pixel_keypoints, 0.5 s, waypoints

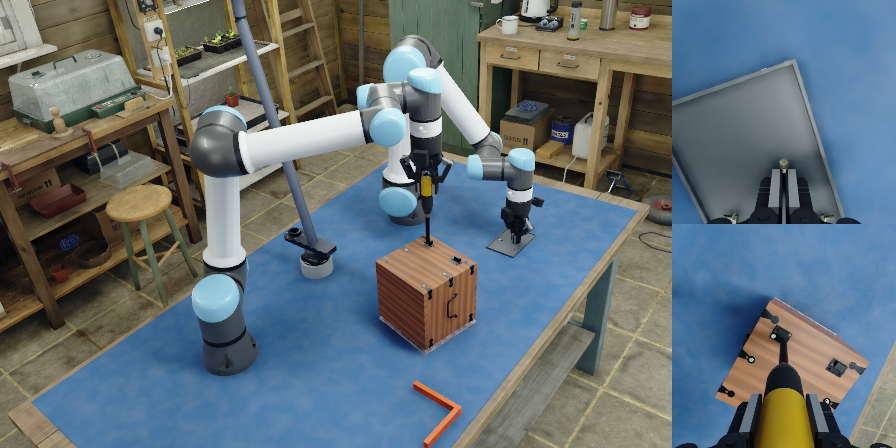R 229 -96 1574, 10 84 54, 92 14 -38, 29. L 570 40 1976, 10 83 54, 48 44 -76, 2. Camera 1183, -10 -84 -54

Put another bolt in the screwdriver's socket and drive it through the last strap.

R588379501582441500597445502 L680469500679519502676516498
